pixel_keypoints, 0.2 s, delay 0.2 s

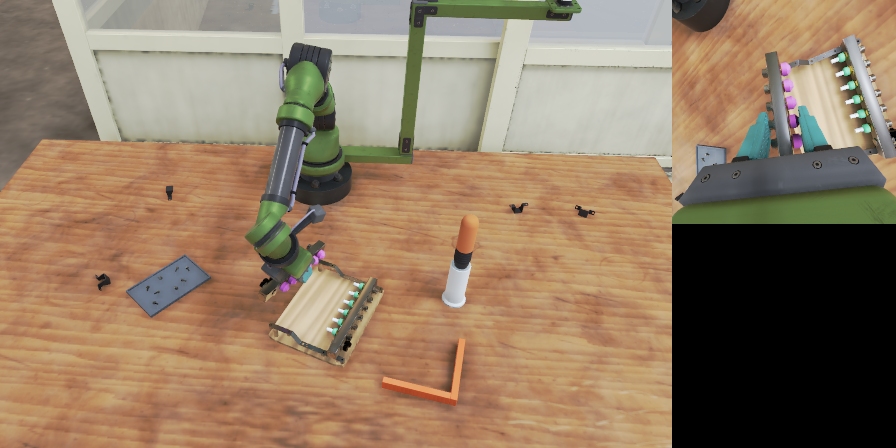R -79 85 1065, 13 33 94, 82 50 -29, 40. Camera 884, 0 -74 -68

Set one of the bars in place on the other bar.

R445576515456582513477593515
